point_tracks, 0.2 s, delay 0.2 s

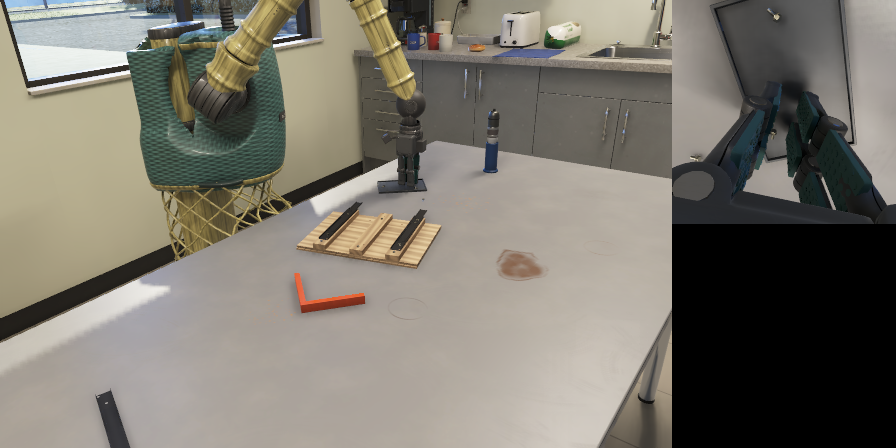R 223 -140 1651, 3 90 44, 52 -39 76, 17. Base. Camera 1374, -6 -91 -42
0: (408.6, 140.0, 1.599)
1: (404.7, 179.5, 1.637)
2: (409.7, 175.7, 1.665)
base: (0.000, 0.000, 0.000)

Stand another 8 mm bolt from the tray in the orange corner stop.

0: (408.6, 142.5, 1.603)
1: (404.8, 181.9, 1.641)
2: (409.8, 178.0, 1.669)
